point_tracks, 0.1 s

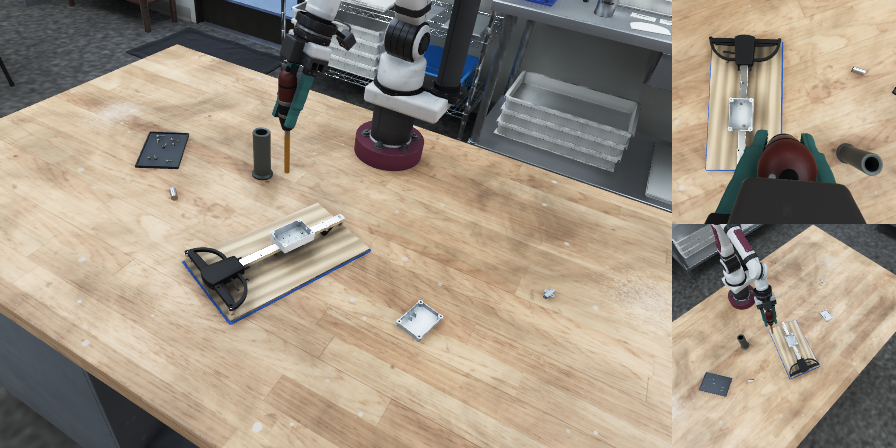R -91 -192 893, -36 82 44, -56 -57 60, 32. Camera 1448, 8 -75 -66
0: (306.5, 48.6, 0.840)
1: (291.3, 121.2, 0.877)
2: (276.5, 108.2, 0.908)

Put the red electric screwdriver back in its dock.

0: (300.3, 32.0, 0.853)
1: (277.1, 97.5, 0.907)
2: (274.2, 92.3, 0.921)
